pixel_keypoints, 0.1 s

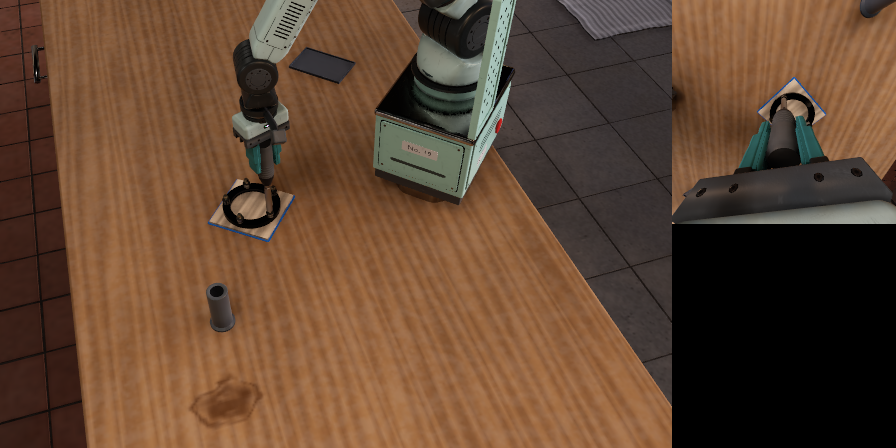R -139 -123 1428, 0 66 75, -80 45 -40, 34. Camera 1928, 0 -66 -75

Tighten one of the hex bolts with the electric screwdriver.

R424335502433403497424409506
